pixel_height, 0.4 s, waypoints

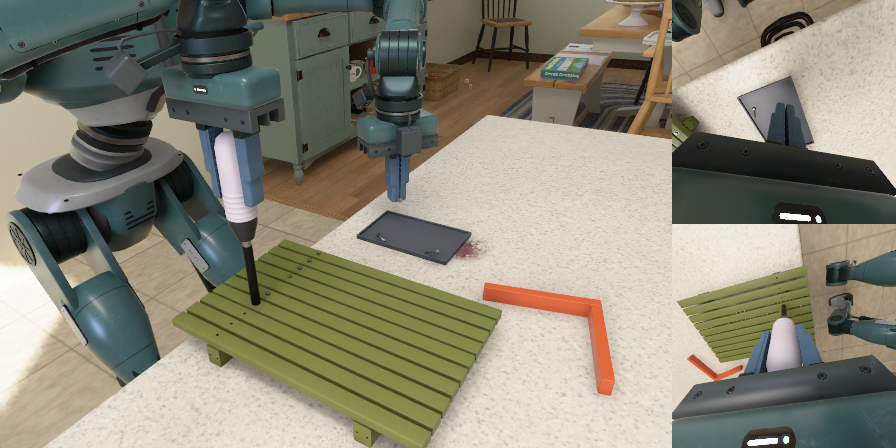R -110 211 466, 1 100 0, -82 1 57, 33. L 80 338 708, 0 100 0, 93 0 36, 2. Base. Camera 394, -2 48 88, 100 4 0

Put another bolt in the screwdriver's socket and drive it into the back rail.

R237192179500500500467 L396191056500500500498
